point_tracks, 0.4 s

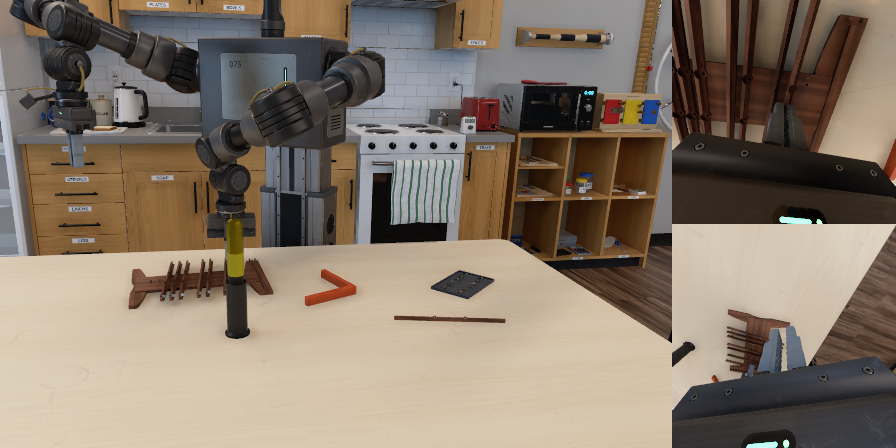R -576 -139 1255, -2 96 26, -69 -21 70, 8. L -248 95 1349, -2 96 27, 98 -3 18, 3. Base. Camera 503, 2 -96 -27
0: (70.7, 105.5, 1.223)
1: (78.6, 161.3, 1.245)
2: (73.9, 159.6, 1.264)
10: (230.0, 214.4, 1.317)
11: (236.4, 262.6, 1.351)
12: (226.6, 263.1, 1.347)
base: (0.000, 0.000, 0.000)

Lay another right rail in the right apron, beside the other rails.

0: (70.7, 105.5, 1.223)
1: (78.6, 161.3, 1.244)
2: (73.9, 159.6, 1.265)
10: (230.3, 220.3, 1.321)
11: (236.3, 268.2, 1.356)
12: (227.8, 268.5, 1.353)
